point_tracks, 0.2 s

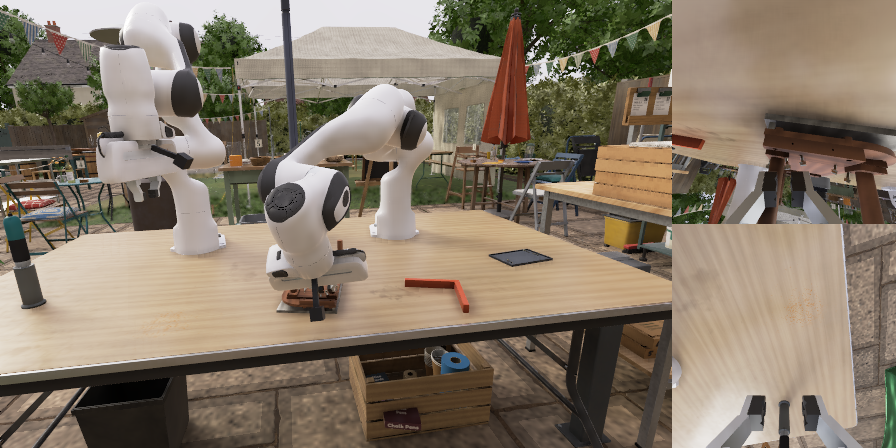R -398 -64 738, 3 97 25, -14 25 -96, 30. L -23 138 766, 21 62 75, -98 15 14, 11. Camera 380, -3 -97 -25
0: (136.1, 133.7, 0.708)
1: (153.6, 190.6, 0.762)
2: (137.9, 194.6, 0.714)
10: (310.0, 255.9, 0.676)
11: (317.4, 287.2, 0.769)
12: (331.2, 285.4, 0.764)

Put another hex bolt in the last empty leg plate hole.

0: (136.0, 133.7, 0.708)
1: (153.5, 190.6, 0.762)
2: (137.9, 194.6, 0.714)
10: (310.8, 247.4, 0.665)
11: (318.0, 280.1, 0.758)
12: (332.1, 278.3, 0.753)
